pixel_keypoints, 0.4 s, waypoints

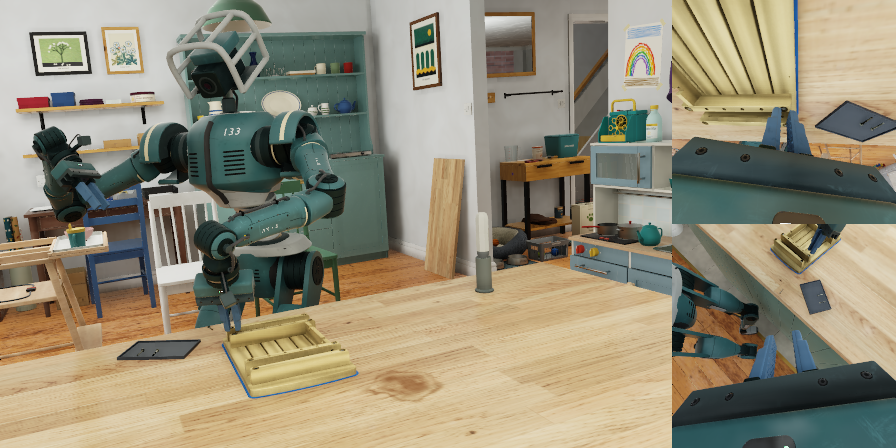R -575 -48 1455, 64 75 -13, -24 3 -97, 24. L -210 203 1214, 5 83 56, -100 8 -2, 10. Base. Camera 447, -8 -98 -16

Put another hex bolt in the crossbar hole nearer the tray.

R236415500 L379537529377619504392618503 B500500500
